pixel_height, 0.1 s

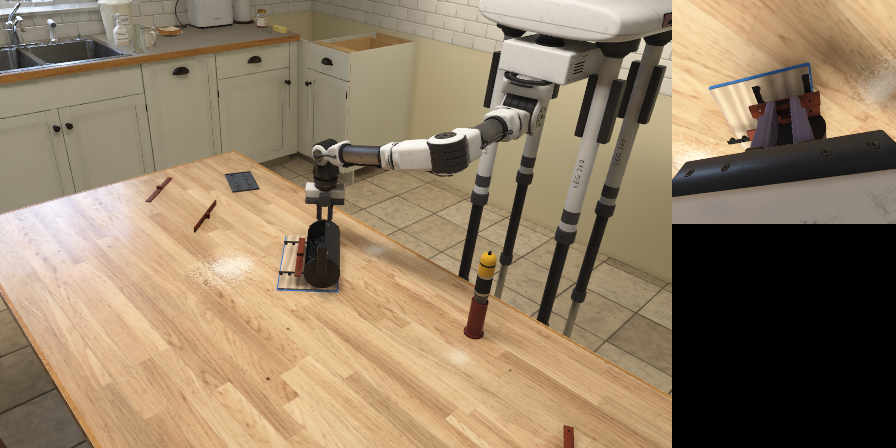R -4 822 1437, 0 100 0, 100 0 -2, 17. Base. Camera 891, 2 50 87, 100 -4 0

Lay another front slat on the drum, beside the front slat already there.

R324224061500500500493
